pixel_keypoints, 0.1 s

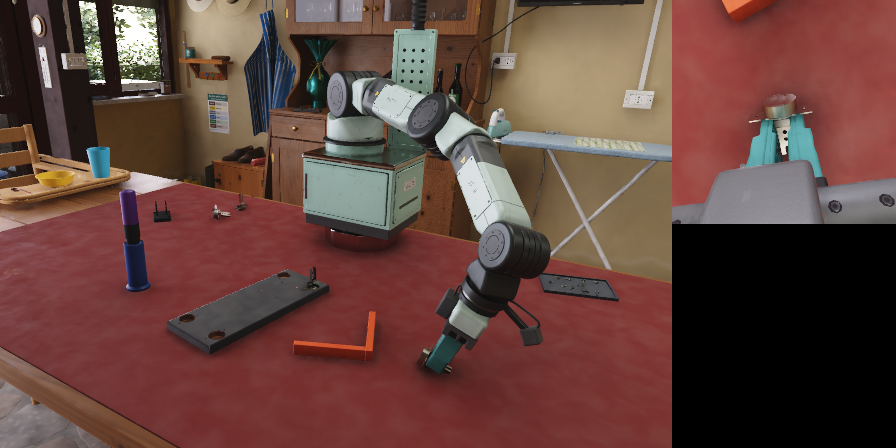R 165 218 794, -38 81 44, 39 -29 87, 12. Camera 1240, 2 -94 -33

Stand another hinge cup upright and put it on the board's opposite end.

R638610498600698504602688491
